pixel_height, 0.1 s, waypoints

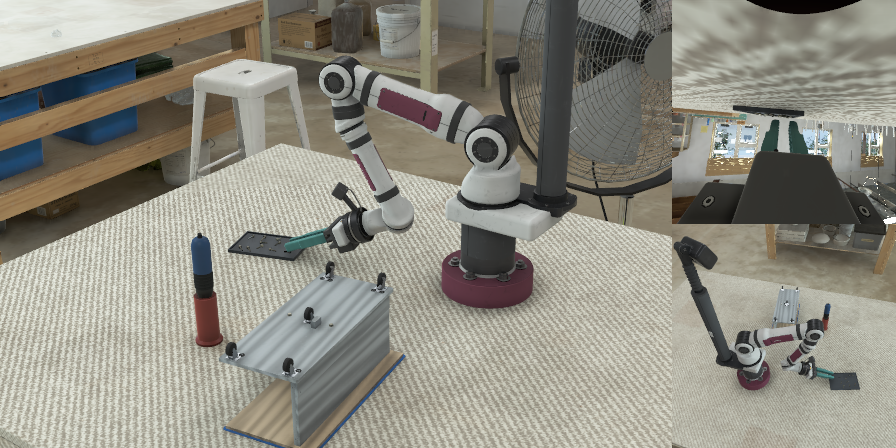R -113 860 1830, -85 39 36, -39 0 -92, 14. Camera 887, -1 41 91, 100 3 0

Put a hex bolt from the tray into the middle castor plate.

R291247017500500500500
